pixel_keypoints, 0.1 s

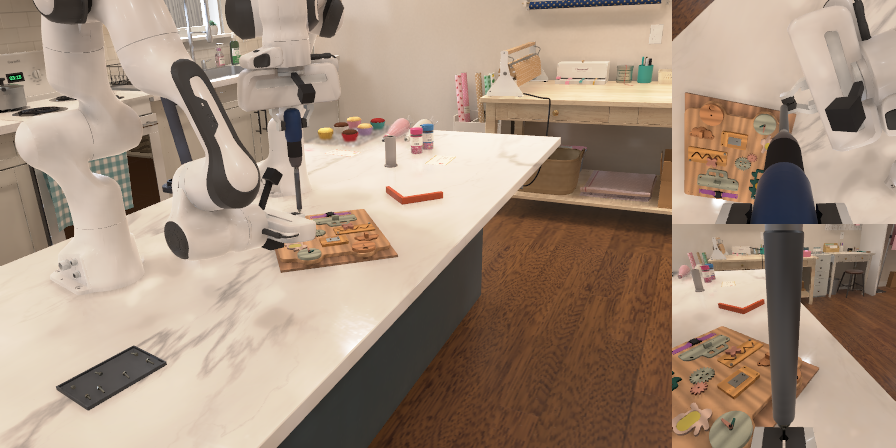R -82 -13 1229, 69 -15 71, 72 21 -66, 2. L -85 -198 1169, 6 94 34, -92 19 -35, 35. Camera 567, -6 -94 -35

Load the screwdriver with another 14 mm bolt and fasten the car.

R414501500457486498462489501 L451253500445349501467345498
